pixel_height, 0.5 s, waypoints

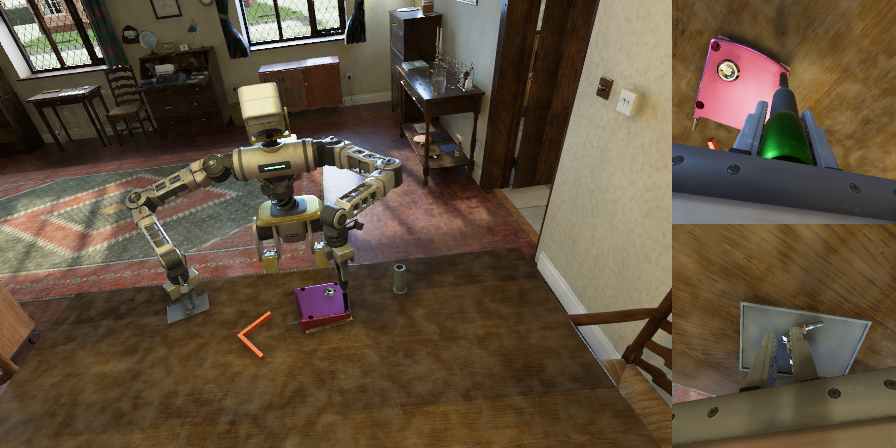R -627 947 954, 0 100 0, -71 1 -70, 15. L -66 773 860, 1 100 1, 44 0 -90, 35. Base. Camera 987, -6 57 82, 99 11 0

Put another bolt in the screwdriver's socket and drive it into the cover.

R191302040500500500500 L341274204501501500465 B499500501
